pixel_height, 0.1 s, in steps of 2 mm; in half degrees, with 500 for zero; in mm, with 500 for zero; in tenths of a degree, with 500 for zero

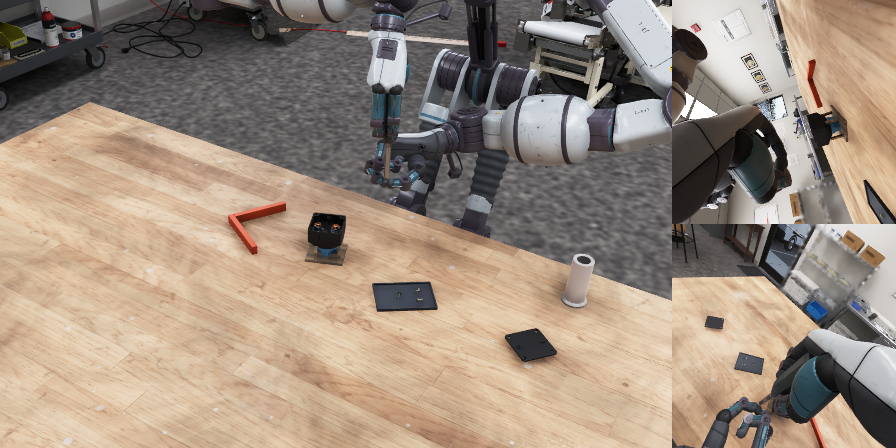R 116 658 1314, 3 100 6, -23 6 -97, 25, tips 21 33 153, 33 79 154, 8 77 155. L 121 791 1317, -33 19 -92, 94 17 -30, 0, tips 25 -51 132, 28 -66 135, 9 -56 79. Base. Camera 1699, 1 56 83, 100 -3 0

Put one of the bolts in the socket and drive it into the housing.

R387122523500500500486t503533489i497482493m500487494 L386184454t500497499i500503498m500501500 B500500500
